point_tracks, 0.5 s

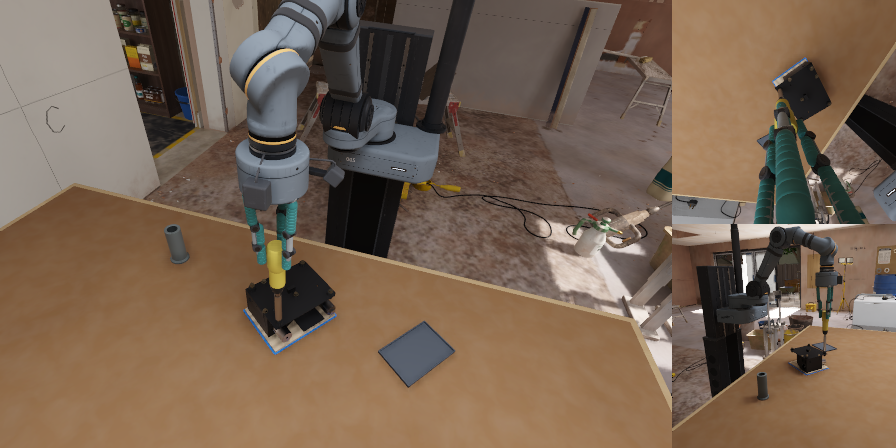R -102 52 606, -8 78 62, -73 -47 49, 34. Base. Camera 704, 8 -77 -63
0: (273.6, 195.1, 0.532)
1: (286.1, 261.4, 0.593)
2: (265.5, 245.2, 0.620)
base: (0.000, 0.000, 0.000)

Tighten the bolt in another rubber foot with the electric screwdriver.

0: (273.2, 194.8, 0.530)
1: (279.0, 256.1, 0.599)
2: (271.4, 250.1, 0.609)
